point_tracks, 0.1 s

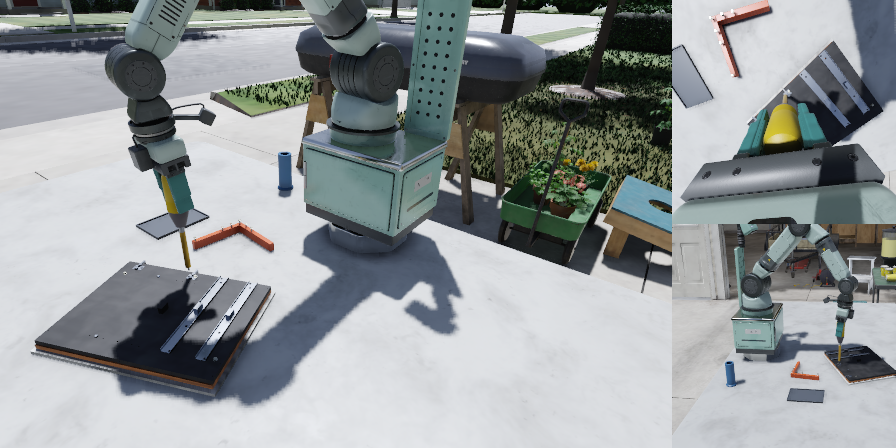R -282 -43 757, 8 82 57, 68 37 -63, 40. Camera 527, 3 -88 -48
0: (156.0, 135.9, 0.689)
1: (169.8, 193.4, 0.776)
2: (184.7, 204.6, 0.738)

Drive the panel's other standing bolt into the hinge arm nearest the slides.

0: (156.4, 138.2, 0.691)
1: (171.4, 196.3, 0.774)
2: (183.8, 205.6, 0.743)
